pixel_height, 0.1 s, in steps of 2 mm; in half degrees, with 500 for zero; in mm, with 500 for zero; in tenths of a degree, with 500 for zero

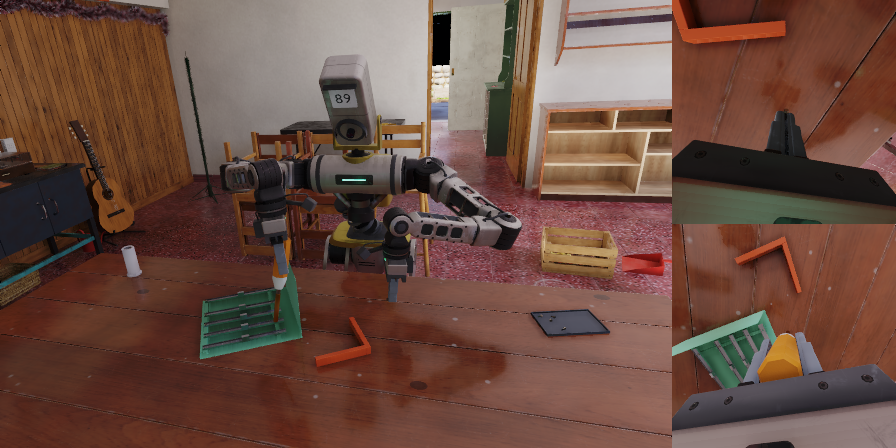R -147 432 856, 8 99 -10, 14 -11 -98, 33. L 110 593 963, -7 100 1, 3 -1 100, 2. Base. Camera 1417, -2 37 93, 100 6 0

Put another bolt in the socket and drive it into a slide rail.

R301255498503489496490 L377294412507537530499
